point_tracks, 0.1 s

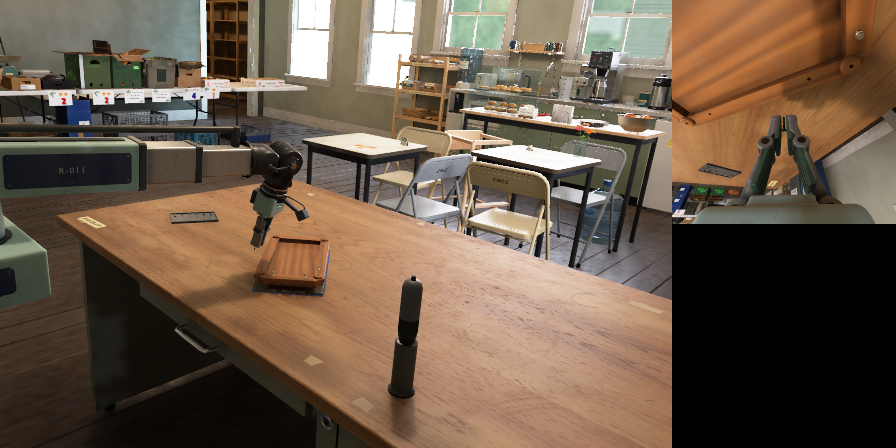R -198 40 1426, -32 86 39, -37 26 -89, 6. Base. Camera 578, 6 -95 -31
0: (270.4, 197.4, 1.379)
1: (259.8, 237.5, 1.437)
2: (254.7, 240.4, 1.414)
base: (0.000, 0.000, 0.000)

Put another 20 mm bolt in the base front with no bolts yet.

0: (286.5, 210.5, 1.338)
1: (268.6, 248.0, 1.397)
2: (264.6, 250.5, 1.379)
